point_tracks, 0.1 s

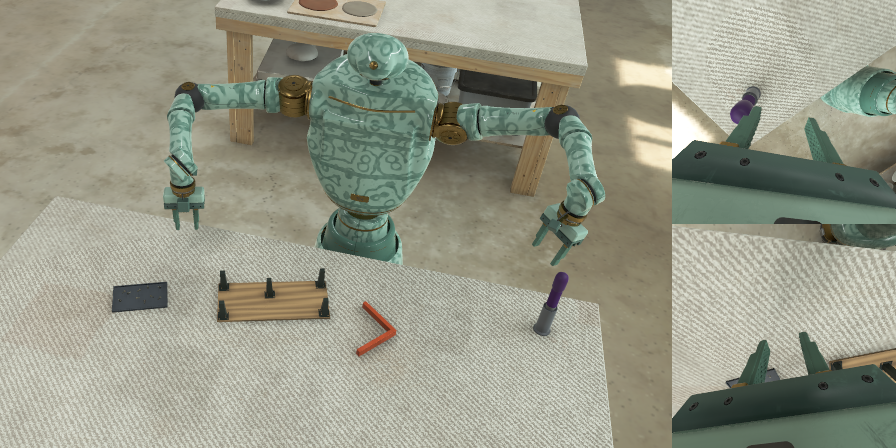R -435 2 2016, -5 79 61, 99 -2 11, 42. L 551 72 1808, -26 72 65, -50 -67 55, 62. Base. Camera 1441, 7 -76 -65
0: (182.6, 190.0, 1.943)
1: (175.2, 224.1, 2.013)
2: (196.9, 223.6, 2.020)
10: (567.3, 217.4, 1.731)
11: (535.1, 239.7, 1.831)
12: (555.9, 261.5, 1.786)
base: (0.000, 0.000, 0.000)

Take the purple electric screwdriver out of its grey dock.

0: (182.5, 190.0, 1.944)
1: (175.2, 224.0, 2.013)
2: (196.9, 223.6, 2.020)
10: (572.9, 224.6, 1.706)
11: (546.1, 249.5, 1.809)
12: (567.6, 270.1, 1.757)
